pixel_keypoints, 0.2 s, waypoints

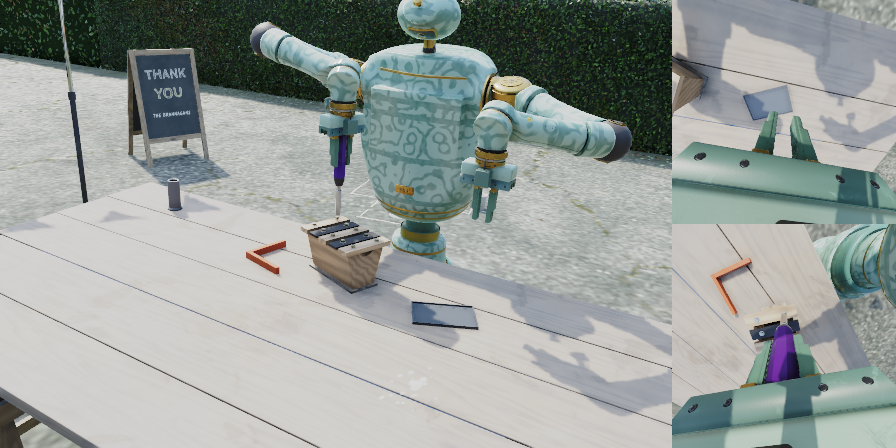R 11 -162 1486, -4 93 38, 80 -19 57, 28. L 328 -20 1294, -4 93 38, 85 23 -48, 20. Base. Camera 692, 4 -93 -38

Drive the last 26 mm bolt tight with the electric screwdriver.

R506336501501406506507405496 L652408500655489499635483501
